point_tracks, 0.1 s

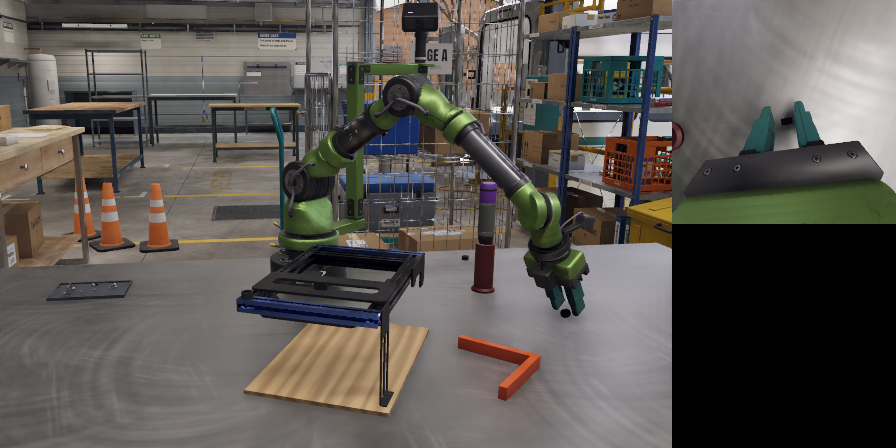R 425 146 1179, 40 77 50, 62 18 -77, 31. Camera 431, 0 -97 -22
0: (551.5, 253.7, 1.119)
1: (554.6, 298.7, 1.199)
2: (579.2, 306.2, 1.160)

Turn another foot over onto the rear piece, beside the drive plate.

0: (558.3, 247.4, 1.130)
1: (555.5, 298.4, 1.201)
2: (580.1, 305.9, 1.162)
